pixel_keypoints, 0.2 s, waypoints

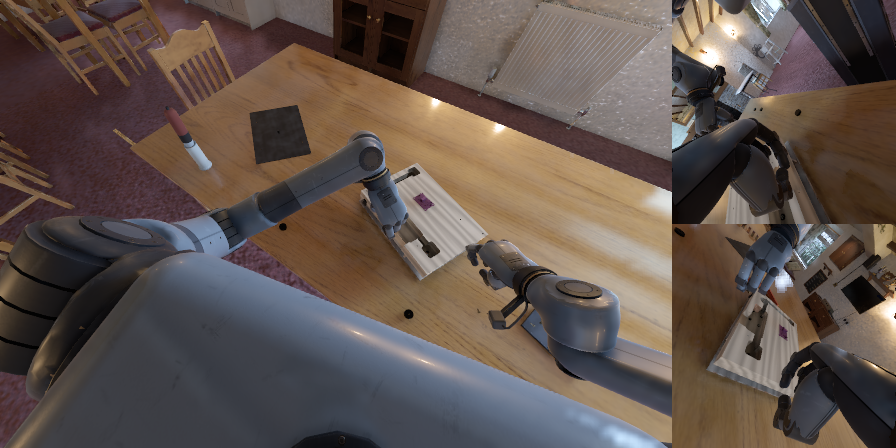R 336 103 535, 20 37 91, -18 -89 41, 1, tips 17 34 107, 25 59 109, 6 44 75, -13 40 67. L 135 7 611, 22 41 89, -45 -76 46, 0, tips 17 -39 108, 24 -51 109, 6 -44 67, -13 -41 60. Base. Head 21 62. Camera 648, 0 -47 -88

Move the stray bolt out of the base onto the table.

R665545500642568503640559497t500500500i500499500m500500499r500501500 L535480489537507491540516490t501498499i500502499m500500500r500500500 B500500500
